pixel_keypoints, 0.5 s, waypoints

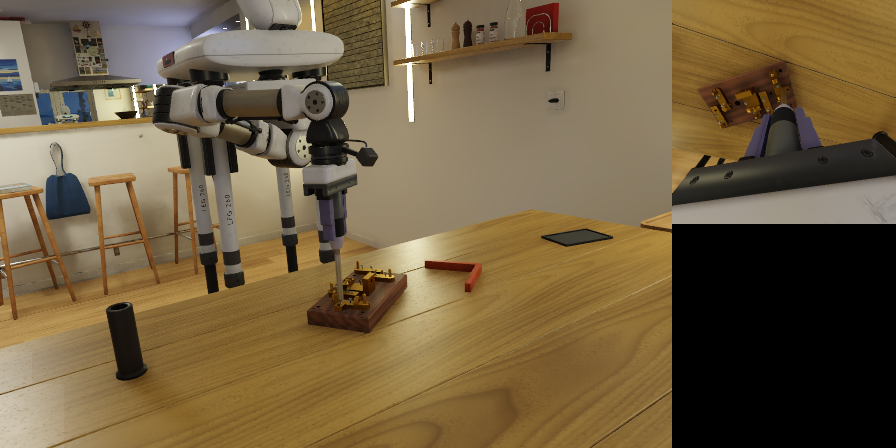R -2 12 861, 7 97 24, -48 25 -84, 31. Base. Camera 399, -7 -97 -24

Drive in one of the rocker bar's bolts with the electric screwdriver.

R492414499500512485494516515 B500500500
